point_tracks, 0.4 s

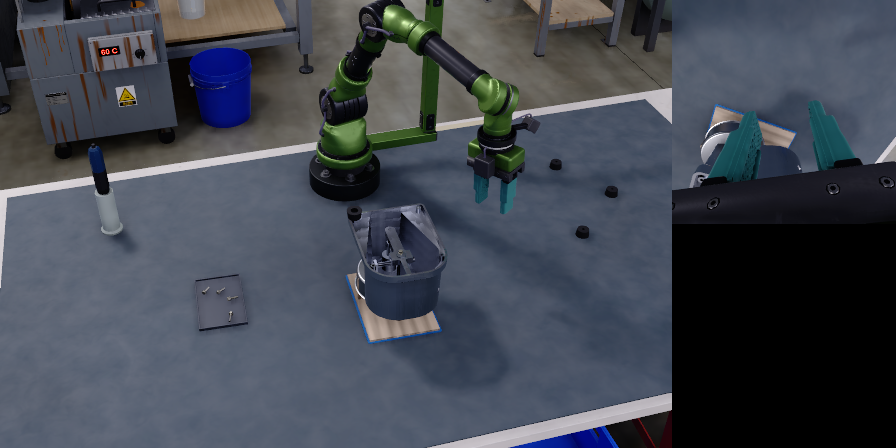R 299 -45 1634, 8 79 61, 72 37 -58, 46. Camera 1209, -2 -78 -62
0: (495.3, 145.5, 1.561)
1: (478.6, 193.0, 1.653)
2: (507.6, 205.5, 1.614)

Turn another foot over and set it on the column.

0: (534.5, 146.5, 1.607)
1: (514.4, 197.8, 1.687)
2: (549.2, 199.5, 1.672)
